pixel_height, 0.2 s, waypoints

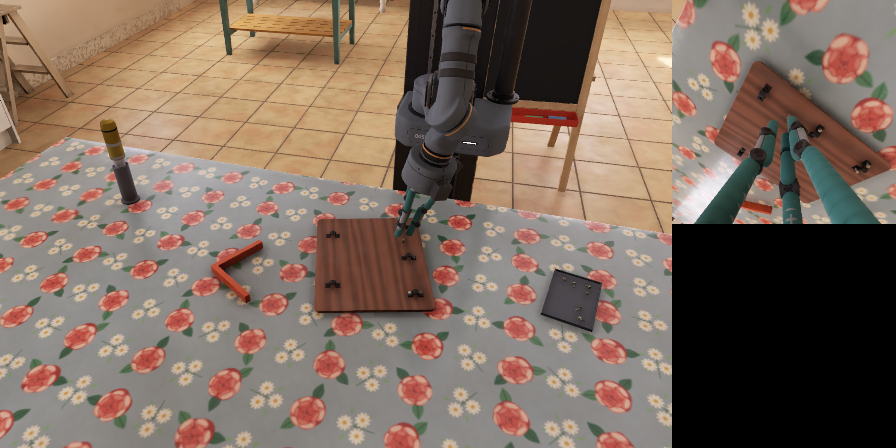R 144 713 924, -24 97 9, 95 25 -18, 19. Base. Camera 766, -1 60 80, 100 1 0

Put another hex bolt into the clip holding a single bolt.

R401228052491531491500 B500500500
